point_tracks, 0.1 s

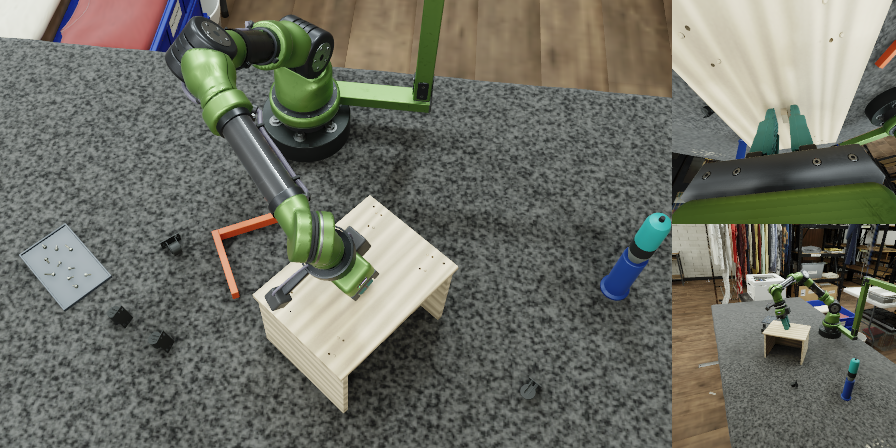R 28 77 1038, 26 28 92, -71 -59 39, 20. Camera 1108, -1 -53 -85
0: (332.1, 256.3, 0.927)
1: (364.4, 285.2, 1.030)
2: (344.7, 268.0, 1.045)

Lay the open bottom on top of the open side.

0: (331.7, 256.8, 0.928)
1: (366.4, 287.4, 1.029)
2: (342.3, 266.5, 1.048)
